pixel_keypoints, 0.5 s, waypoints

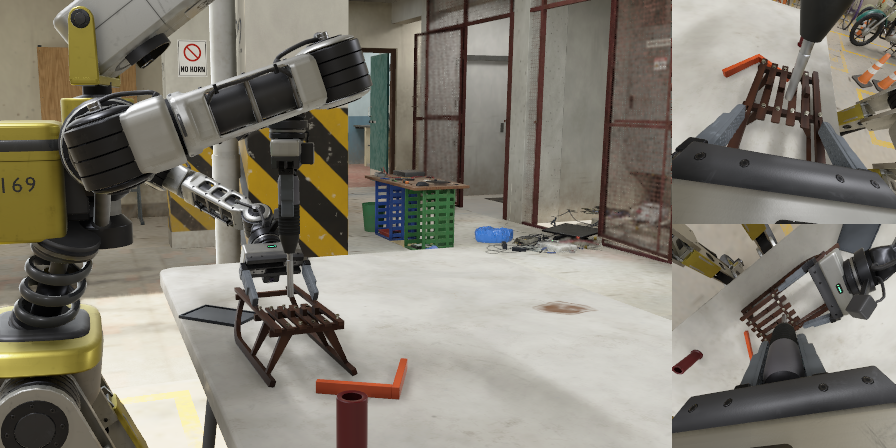R -82 -28 1253, 0 99 16, 2 -16 99, 37. L -94 130 1315, 31 64 -70, -93 6 -35, 103. Base. Camera 447, 0 -99 -16

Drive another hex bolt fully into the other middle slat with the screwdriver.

R445379504445484508447479500 L432542500415613501479604501
